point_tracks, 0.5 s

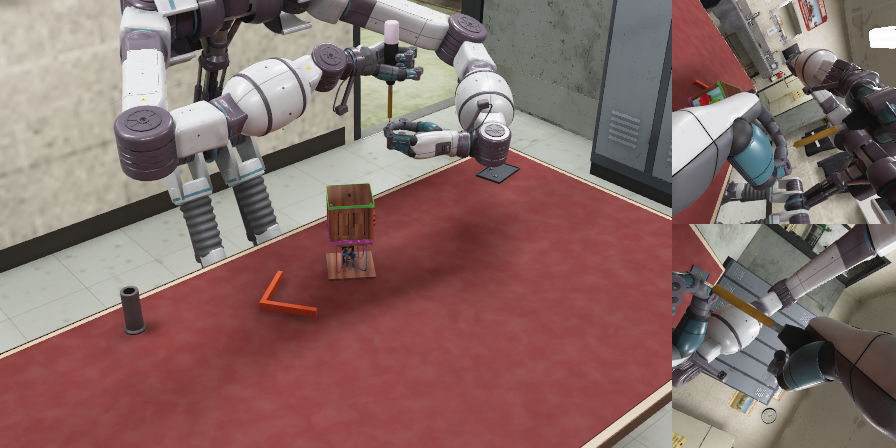R 207 -369 2023, 100 6 -8, 10 -50 86, 0, tips 47 75 129, 30 49 83, 8 48 83. L 126 -233 2116, -81 -38 46, 59 -49 64, 0, tips 24 -51 132, 28 -66 135, 9 -55 86. Base. Camera 1180, -2 -86 -51
0: (373.2, 59.8, 2.032)
1: (425.4, 63.6, 2.014)
2: (425.5, 60.6, 2.031)
3: (0.047, 0.075, 0.129)
4: (0.030, 0.049, 0.083)
5: (0.008, 0.048, 0.083)
10: (430.4, 142.6, 2.061)
11: (389.9, 124.1, 2.122)
12: (385.3, 127.5, 2.109)
13: (0.024, -0.051, 0.132)
14: (0.028, -0.066, 0.135)
15: (0.009, -0.055, 0.086)
base: (0.000, 0.000, 0.000)

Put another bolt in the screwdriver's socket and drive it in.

0: (374.0, 52.5, 2.024)
1: (426.4, 56.7, 2.007)
2: (426.5, 53.7, 2.024)
3: (0.046, 0.079, 0.127)
4: (0.031, 0.056, 0.073)
5: (0.008, 0.056, 0.073)
10: (433.0, 144.2, 2.056)
11: (392.3, 125.5, 2.117)
12: (387.7, 129.0, 2.104)
13: (0.026, -0.066, 0.124)
14: (0.031, -0.051, 0.126)
15: (0.009, -0.055, 0.082)
